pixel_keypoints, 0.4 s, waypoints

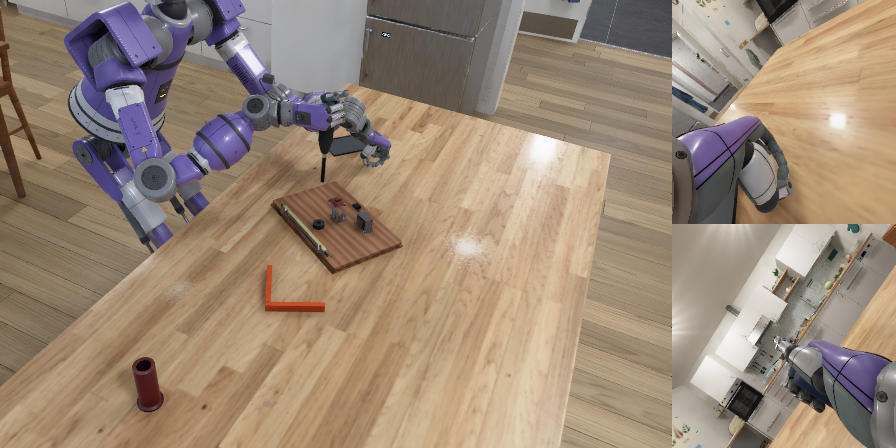R 30 -298 1422, 84 -36 42, 55 50 -67, 0, tips 65 95 80, 21 36 77, 5 34 74, -11 32 72. L 114 -172 1758, -12 75 65, -87 24 -44, 0, tips 18 -38 106, 19 -51 108, 7 -45 63, -10 -43 56. Base. Camera 1717, 8 -78 -62

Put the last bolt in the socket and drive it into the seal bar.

R469336499509314500513319500t499500500i501502493m500503493r500502495 L546359501530406502539408502t501496498i501503498m500500500r500500500 B500500500
